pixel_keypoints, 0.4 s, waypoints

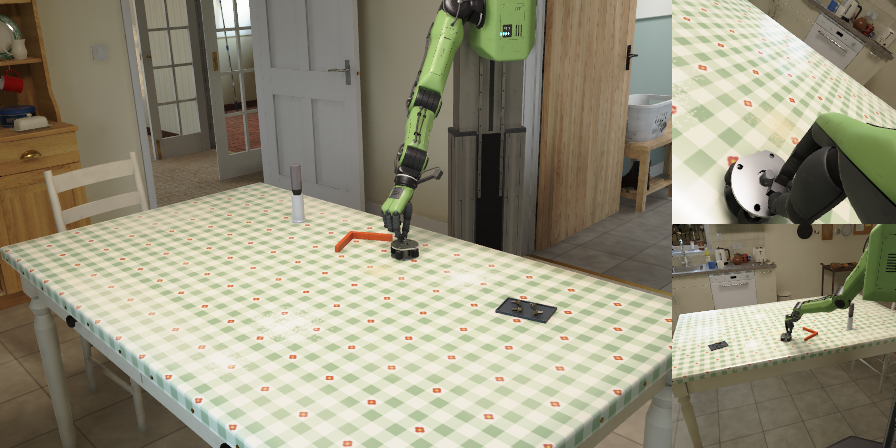R 179 36 1872, 9 95 28, -64 27 -71, 0, tips 16 33 124, 17 52 125, 7 45 63, -10 43 56. Base. Camera 686, -5 -95 -32

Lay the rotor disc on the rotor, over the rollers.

R561456497564517498562519501t501511497i501489496m500500500r500500500 B500500500
